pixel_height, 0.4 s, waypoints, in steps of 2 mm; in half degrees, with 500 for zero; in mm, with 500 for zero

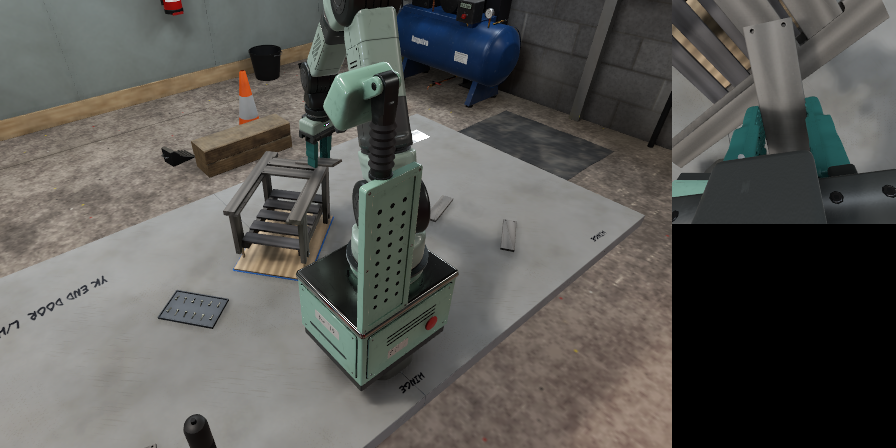R -56 613 1070, -4 100 4, 65 0 76, 37. Camera 1644, -1 61 79, 100 2 0

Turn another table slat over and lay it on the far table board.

R295166506511455519490
